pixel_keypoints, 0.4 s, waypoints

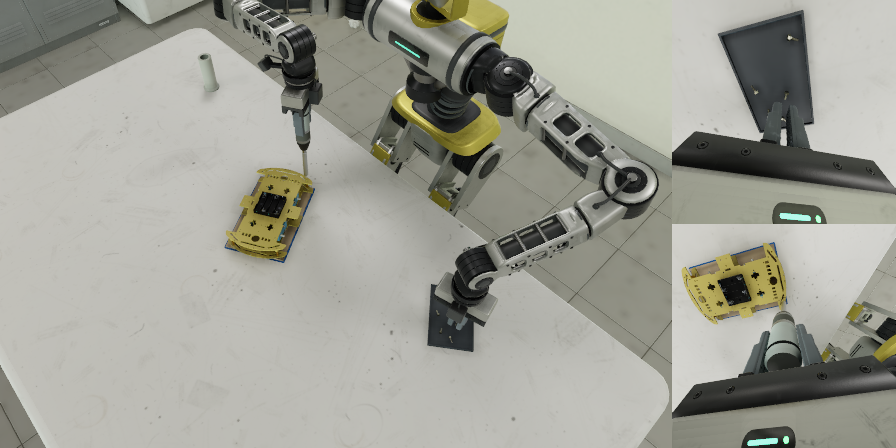R -74 -226 1206, 1 60 80, 28 -77 57, 35. L 253 204 1123, 1 60 80, 83 45 -34, 9. Base. Camera 1822, -1 -60 -80

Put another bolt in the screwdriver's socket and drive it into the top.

R463285499463359501469339496 L629603506626650505611638506 B500500499
